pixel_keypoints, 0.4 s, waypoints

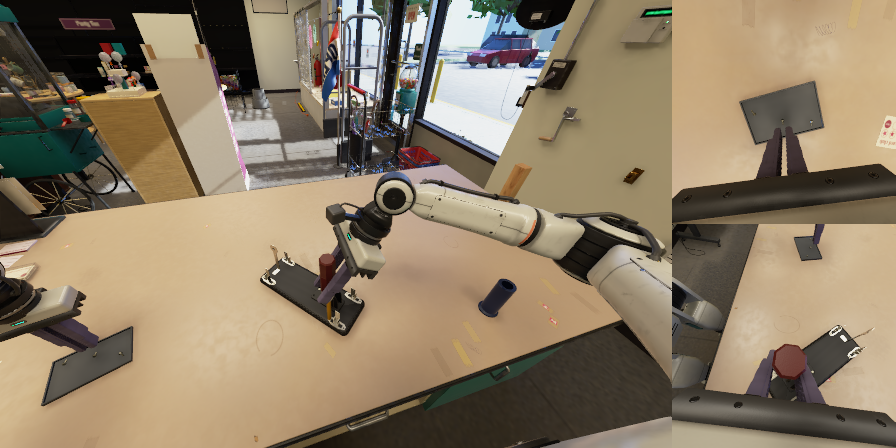R -29 143 487, -48 75 45, -26 -61 75, 30. L -566 269 508, -2 73 68, -89 30 -35, 8. Base. Head -14 40. Camera 572, 0 -77 -64

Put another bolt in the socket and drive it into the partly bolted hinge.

R514540506487602530485591483 L205640501241681498261670503 B500500500
